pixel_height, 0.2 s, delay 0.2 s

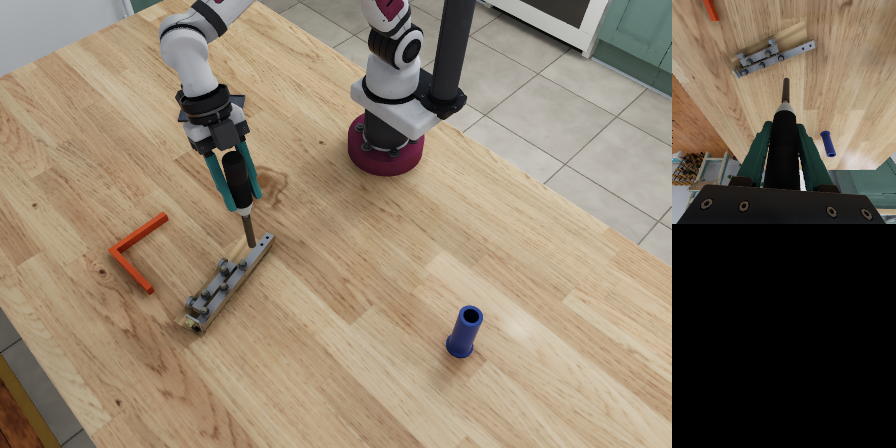R -147 683 563, 23 92 -33, 83 -1 56, 34. Camera 940, 0 80 60, 100 0 0

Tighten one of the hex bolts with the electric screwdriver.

R228202227500500501486
